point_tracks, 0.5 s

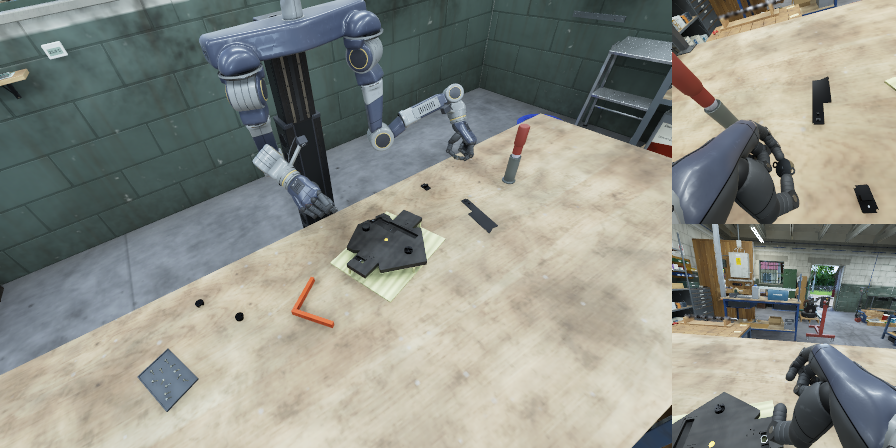R -1 -42 894, 75 52 41, 23 38 -90, 19, tips 17 23 106, 17 71 108, 6 44 74, -10 40 66, -22 39 60. L 466 -252 1250, -21 81 55, -76 -49 43, 10, tips 18 -29 107, 18 -63 108, 6 -44 65, -10 -42 57, -22 -41 52. Base. Camera 829, -12 -72 -68
0: (300.2, 183.0, 0.845)
1: (332.9, 205.5, 0.912)
2: (336.1, 210.2, 0.877)
3: (0.017, 0.023, 0.106)
4: (0.017, 0.071, 0.108)
5: (0.006, 0.044, 0.074)
6: (-0.010, 0.040, 0.066)
7: (-0.022, 0.039, 0.060)
10: (468.8, 127.8, 1.184)
11: (451.7, 156.3, 1.256)
12: (458.8, 159.4, 1.244)
13: (0.018, -0.029, 0.107)
14: (0.018, -0.063, 0.108)
15: (0.006, -0.044, 0.065)
16: (-0.010, -0.042, 0.057)
17: (-0.022, -0.041, 0.052)
base: (0.000, 0.000, 0.000)

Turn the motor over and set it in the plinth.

0: (307.0, 193.7, 0.866)
1: (343.6, 204.8, 0.930)
2: (348.2, 208.3, 0.894)
10: (460.6, 135.2, 1.132)
11: (438.4, 163.6, 1.182)
12: (443.0, 166.4, 1.175)
13: (0.017, -0.031, 0.105)
14: (0.019, -0.059, 0.106)
16: (-0.011, -0.042, 0.057)
17: (-0.021, -0.040, 0.053)
